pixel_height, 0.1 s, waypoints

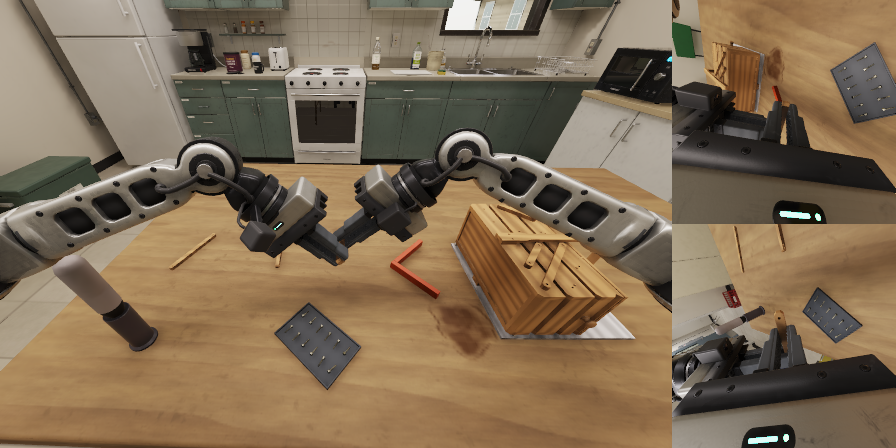R 14 272 303, -71 71 2, 71 71 -2, 10. L 1 273 266, 70 71 -1, -71 70 1, 9. Base. Camera 484, 0 62 78, 100 0 0

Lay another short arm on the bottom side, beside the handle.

R343237213501500500490 L335253211500500500514 B500500500
